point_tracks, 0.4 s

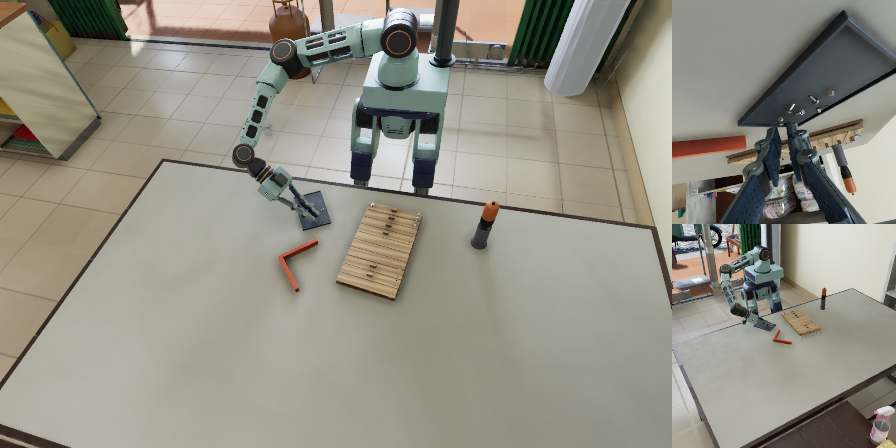R -80 -31 1273, 74 64 19, 49 -72 50, 11. Base. Camera 1025, -8 -60 -80
0: (281.7, 189.1, 1.251)
1: (307.7, 216.8, 1.266)
2: (312.7, 210.1, 1.281)
base: (0.000, 0.000, 0.000)

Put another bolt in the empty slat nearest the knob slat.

0: (281.6, 192.5, 1.266)
1: (308.1, 219.2, 1.275)
2: (313.1, 212.5, 1.290)
